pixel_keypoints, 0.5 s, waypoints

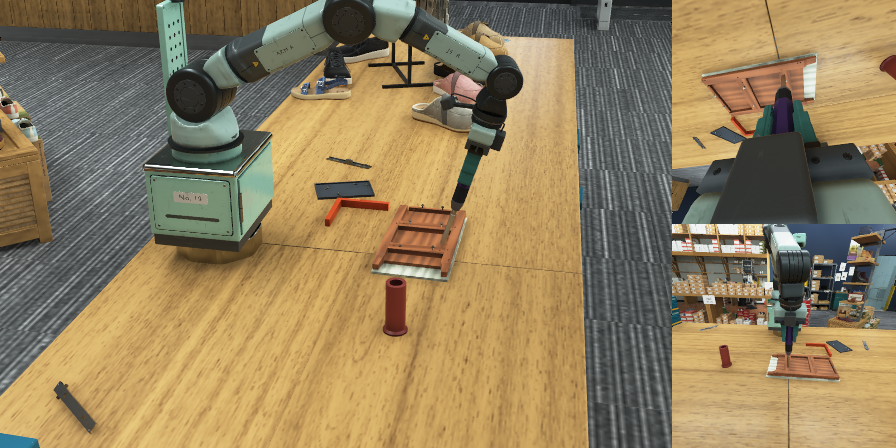R 274 -102 1837, -25 84 48, -25 42 -87, 27. Camera 901, -1 -90 -43

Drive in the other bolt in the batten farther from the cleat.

R644350501626424494625429507
